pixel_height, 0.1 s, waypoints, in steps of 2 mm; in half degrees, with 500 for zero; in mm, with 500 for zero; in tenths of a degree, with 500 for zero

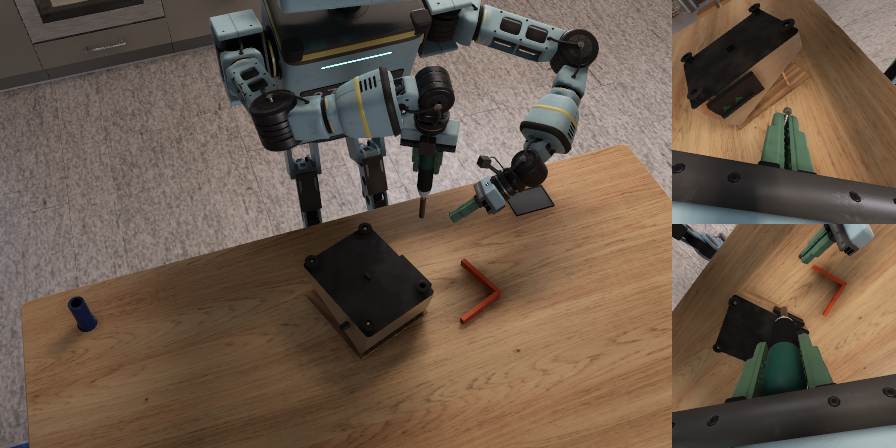R 164 1132 1043, 1 100 0, 98 -1 -22, 33. L 258 1388 1112, -81 53 -26, 6 51 86, 3. Base. Camera 2300, -2 79 62, 100 2 0

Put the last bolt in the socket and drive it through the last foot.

R425165585500500501467 L432221473537479548498 B499500500
